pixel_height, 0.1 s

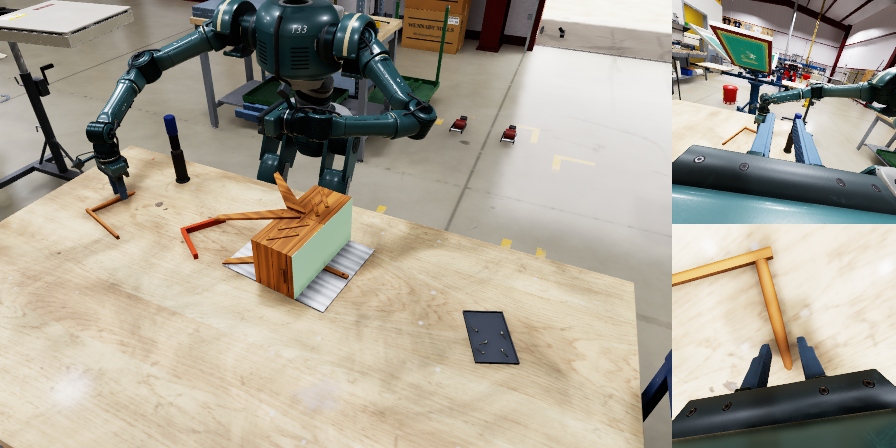R -674 835 1234, 0 100 0, -74 0 67, 36. L -225 495 1104, -91 1 42, 42 0 91, 26. Base. Camera 860, 1 61 79, 100 -1 0

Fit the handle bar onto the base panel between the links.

R121195014500500500500 L243110365 B500500500
